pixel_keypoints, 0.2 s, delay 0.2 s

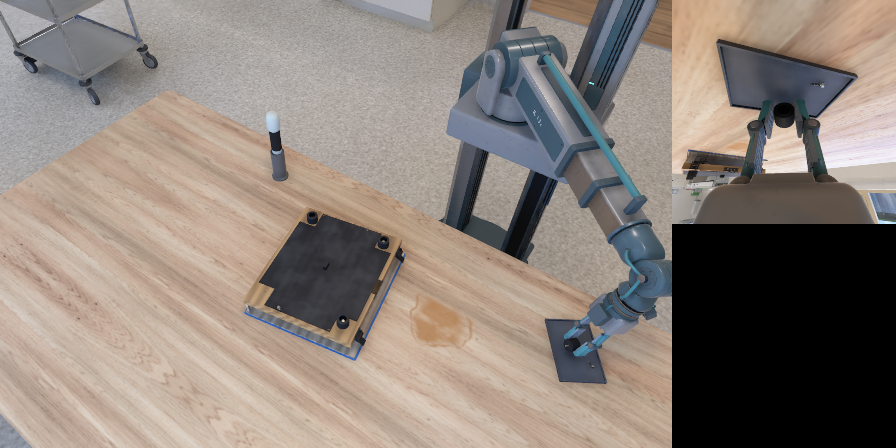R 517 253 1086, -33 67 66, 24 74 -63, 26. Base. Camera 1032, -2 -65 -76

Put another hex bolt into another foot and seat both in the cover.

R787632522736671497741683512
